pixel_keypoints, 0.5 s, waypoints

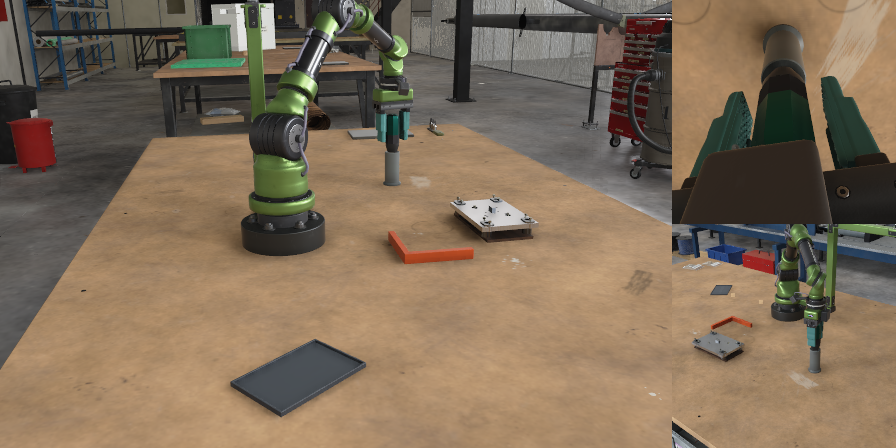R 149 -231 1662, 2 95 32, 92 -14 37, 54. Camera 1199, -2 -95 -32

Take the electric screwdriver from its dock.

R555301501550371505560369496
